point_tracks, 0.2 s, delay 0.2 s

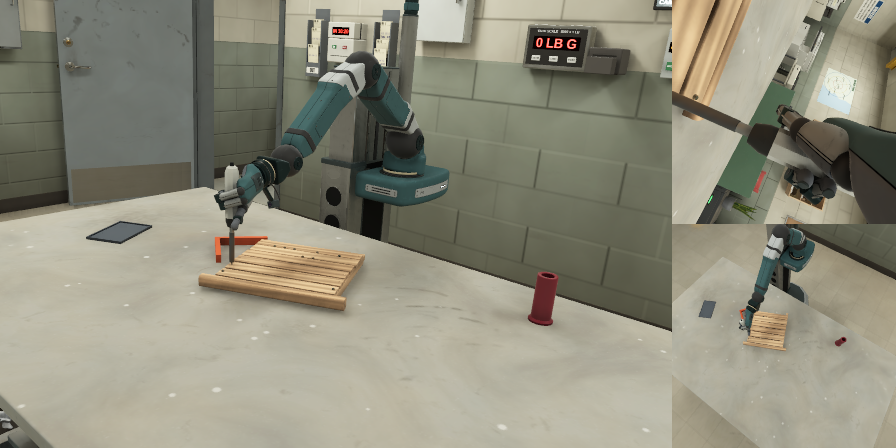R -272 -37 1233, -92 36 -17, 25 19 -95, 0, tips 65 96 79, 21 32 68, 4 34 61. Base. Camera 501, 6 -95 -29
0: (259.0, 185.5, 1.253)
1: (204.8, 204.7, 1.242)
2: (205.2, 206.3, 1.223)
3: (0.065, 0.096, 0.079)
4: (0.021, 0.032, 0.068)
5: (0.004, 0.034, 0.061)
base: (0.000, 0.000, 0.000)

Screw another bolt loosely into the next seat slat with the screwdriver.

0: (258.8, 188.4, 1.255)
1: (204.8, 207.8, 1.244)
2: (205.2, 209.4, 1.225)
3: (0.064, 0.095, 0.079)
4: (0.022, 0.034, 0.063)
5: (0.005, 0.038, 0.054)
